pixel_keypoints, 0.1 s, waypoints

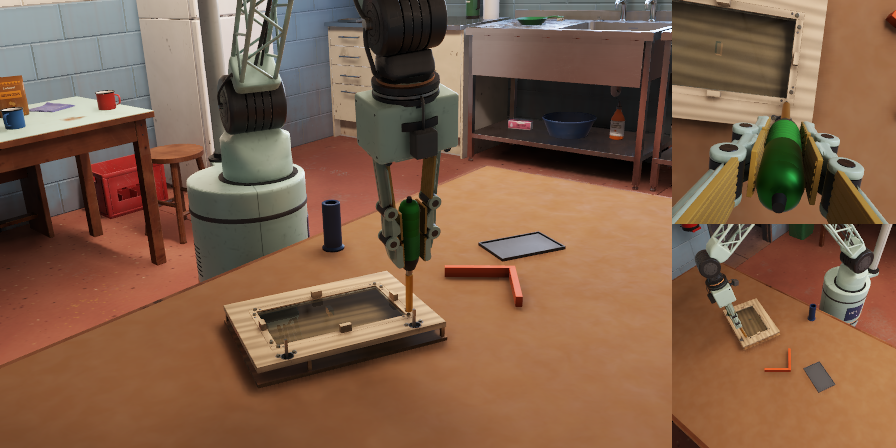R 110 33 1050, 7 86 50, 93 -24 28, 31. Base. Camera 574, -5 -94 -35

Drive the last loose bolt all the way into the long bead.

R570428505560541505584531502 B500500500
